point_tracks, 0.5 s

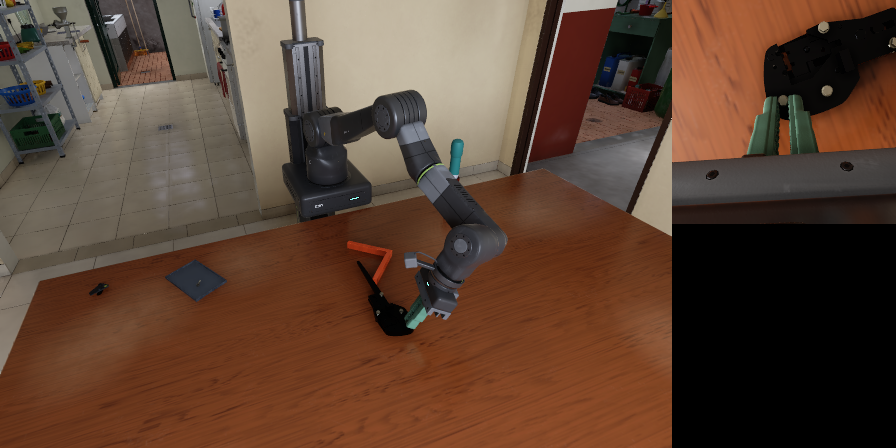R 166 210 882, -41 76 50, -6 -57 82, 8. Base. Camera 703, -4 -84 -55
0: (440.4, 281.0, 0.823)
1: (412.2, 323.9, 0.871)
2: (409.4, 314.1, 0.894)
base: (0.000, 0.000, 0.000)

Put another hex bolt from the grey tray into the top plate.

0: (440.2, 280.7, 0.823)
1: (412.9, 326.4, 0.865)
2: (408.6, 311.4, 0.900)
